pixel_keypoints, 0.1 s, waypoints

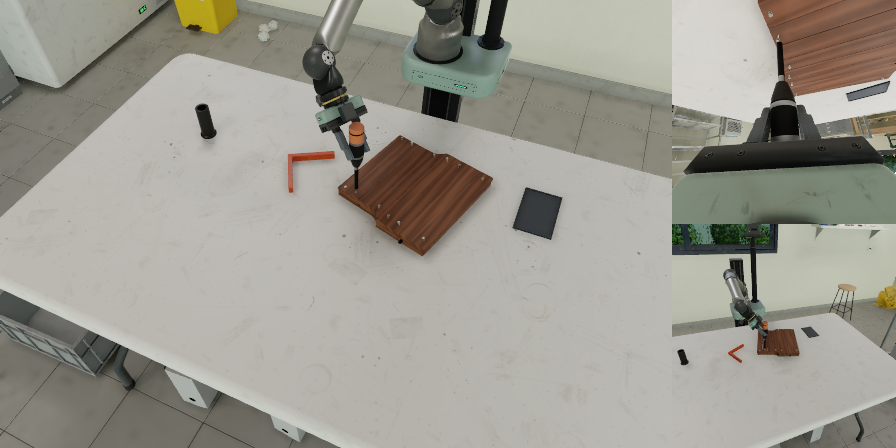R 51 -174 1314, 40 89 22, 82 -46 34, 36. Base. Camera 1849, -3 -63 -77

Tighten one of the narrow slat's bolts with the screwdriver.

R500320500513397501527384499 B500500500
